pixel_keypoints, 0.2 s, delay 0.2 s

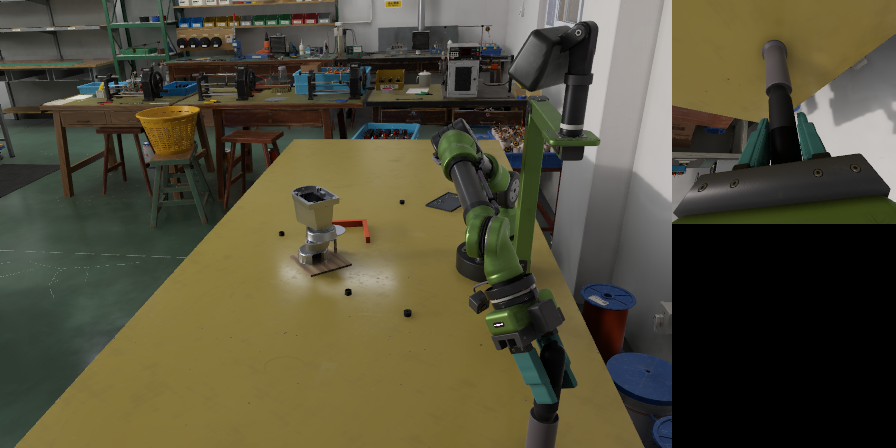R 294 219 723, 38 92 -11, 80 -27 54, 37. Camera 648, -4 -92 -39

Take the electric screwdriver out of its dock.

R680599491707735494728713487
